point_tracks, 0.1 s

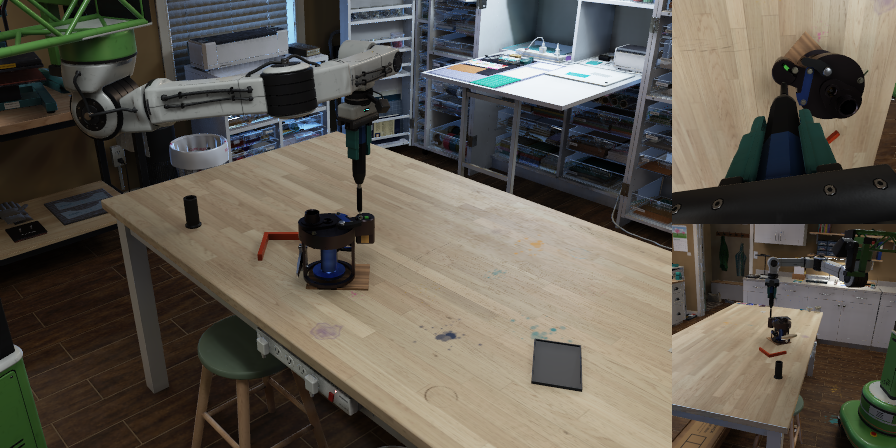R 55 -173 1645, 3 90 44, -67 35 -66, 32. Base. Camera 896, -2 -90 -44
0: (357.2, 101.7, 1.592)
1: (364.9, 147.6, 1.662)
2: (350.9, 153.6, 1.627)
base: (0.000, 0.000, 0.000)

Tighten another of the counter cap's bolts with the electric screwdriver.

0: (358.8, 101.6, 1.590)
1: (361.9, 149.4, 1.650)
2: (356.5, 151.7, 1.636)
